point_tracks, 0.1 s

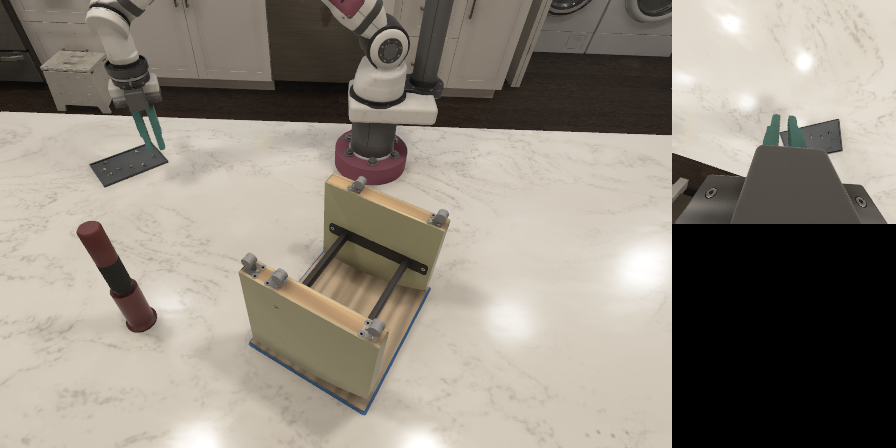R -370 -163 835, -2 69 72, -94 23 -24, 11. Camera 610, 4 -69 -72
0: (134.4, 88.4, 0.749)
1: (162.0, 141.7, 0.839)
2: (146.1, 144.5, 0.832)

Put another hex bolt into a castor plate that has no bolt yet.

0: (122.0, 90.9, 0.774)
1: (148.9, 141.3, 0.867)
2: (133.9, 145.8, 0.855)
